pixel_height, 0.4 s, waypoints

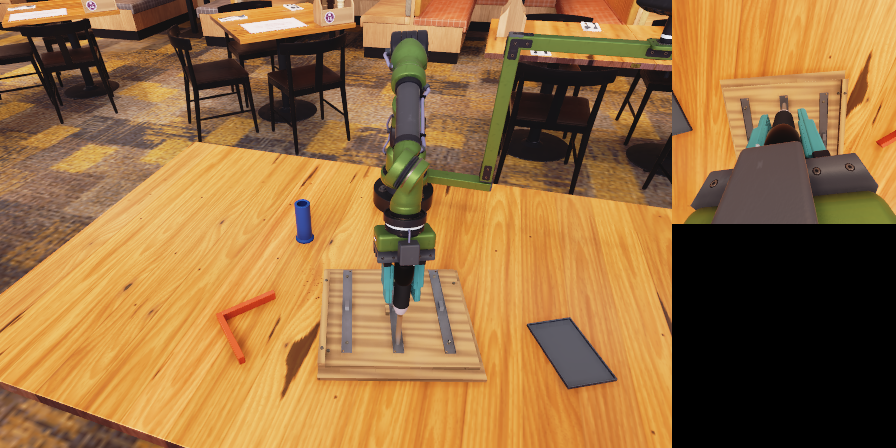R 102 561 537, 0 97 -24, -100 -2 -8, 39. Camera 720, -1 60 80, 100 2 0

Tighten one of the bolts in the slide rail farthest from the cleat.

R401290163500496500490
